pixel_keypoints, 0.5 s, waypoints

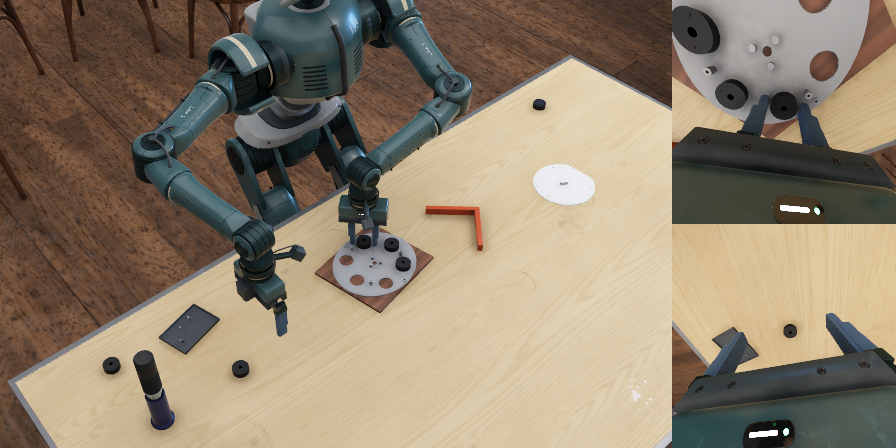R -145 176 1654, 2 71 71, 63 54 -56, 110. L 66 36 1949, 3 71 71, -99 -8 12, 42. Base. Camera 1432, -2 -71 -71

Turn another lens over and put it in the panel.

R422570500 L535439492522494492547497492 B500500500
